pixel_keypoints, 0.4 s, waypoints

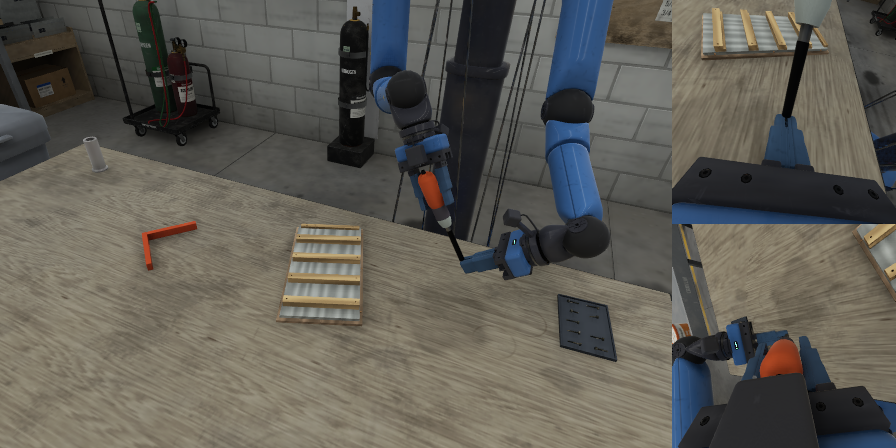R 199 -45 855, 28 96 8, -79 19 58, 39. L 277 85 902, -73 28 63, 43 -53 73, 2. Base. Camera 665, 1 -82 -58

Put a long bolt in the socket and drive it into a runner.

R581376500603462513593465487 L688538499631554496630562501 B500500500
